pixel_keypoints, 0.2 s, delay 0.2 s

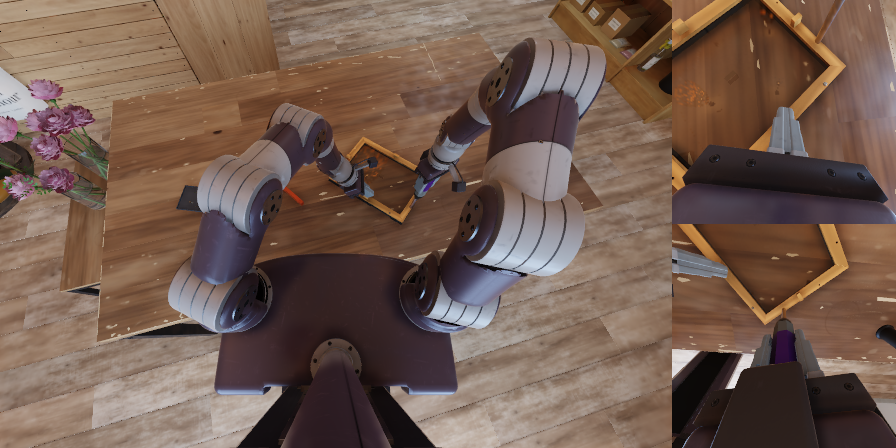R 261 -116 778, -1 37 93, 86 -46 20, 31. L 113 -106 909, 58 31 75, 0 93 -38, 0. Base. Head 0 68. Camera 850, 0 -37 -93

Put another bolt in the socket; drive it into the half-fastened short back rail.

R603403496585442501590437493 L513430501532457501531449501 B500500500
